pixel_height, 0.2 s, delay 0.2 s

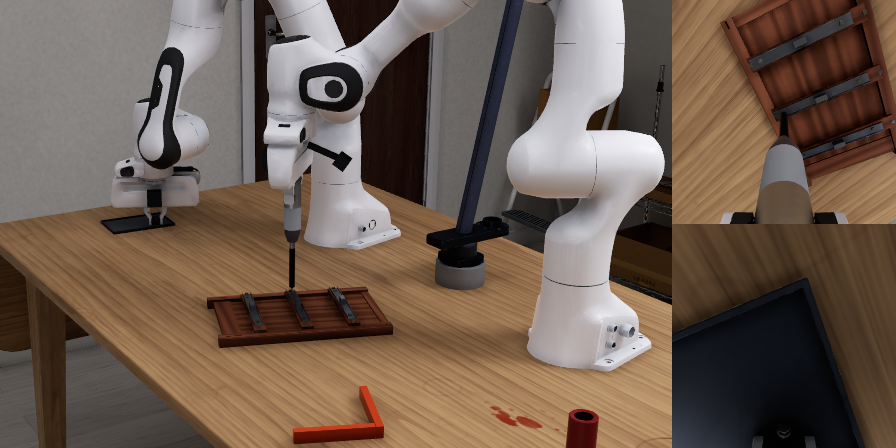R -405 758 2363, 0 100 0, 99 0 13, 2. L -71 551 1885, 1 100 0, -19 0 -98, 32. Camera 774, 0 31 95, 100 -2 0

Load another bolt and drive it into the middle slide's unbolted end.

R155218015500500500498 L292194220500500500468
